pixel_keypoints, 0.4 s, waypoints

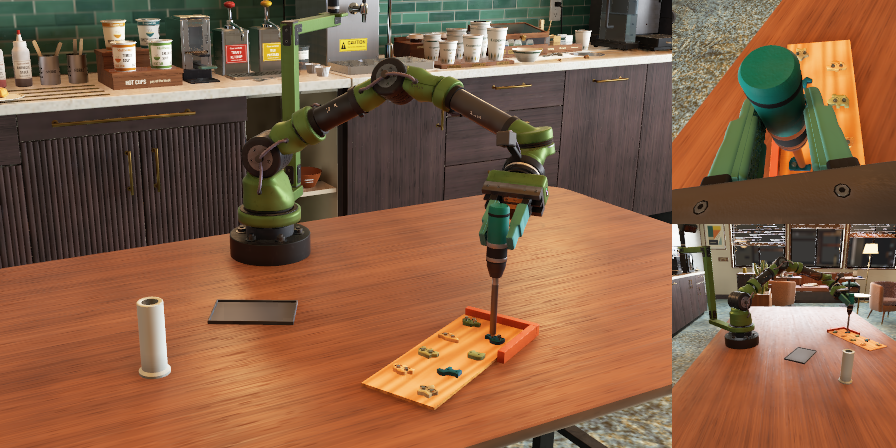R 253 20 1343, -40 72 -57, -88 -13 45, 33. Camera 605, 0 -95 -30

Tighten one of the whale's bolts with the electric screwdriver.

R680439502664521508652518497
